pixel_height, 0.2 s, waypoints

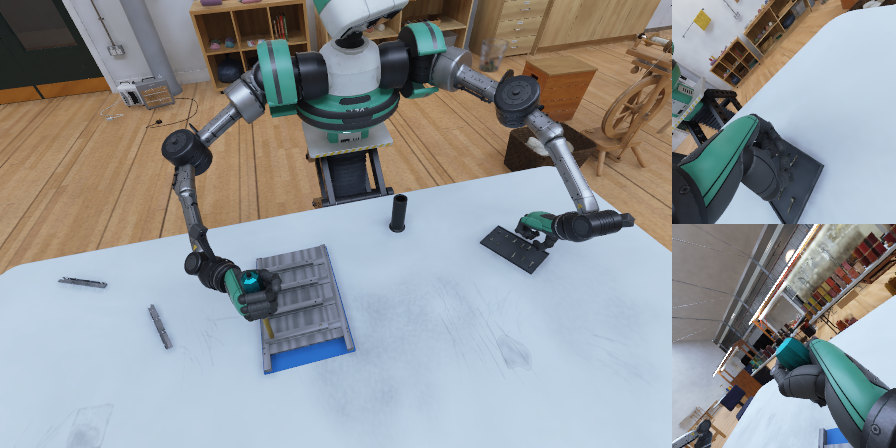R -110 487 323, 100 -4 4, 4 -19 -98, 0, tips 36 65 102, 20 36 71, 5 34 71, -9 29 68, -20 28 67. L 493 668 566, -5 100 6, 15 6 -99, 0, tips 17 -37 106, 18 -58 108, 7 -43 74, -10 -40 66, -22 -39 60. Base. Camera 694, -4 71 70, 100 5 0

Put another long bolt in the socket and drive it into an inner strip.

R289289202501500498500t497509495i502509483m499510484r499511482l499512481 L528245014500500500501t500499500i500501500m500500500r500500500l500500500 B500500500
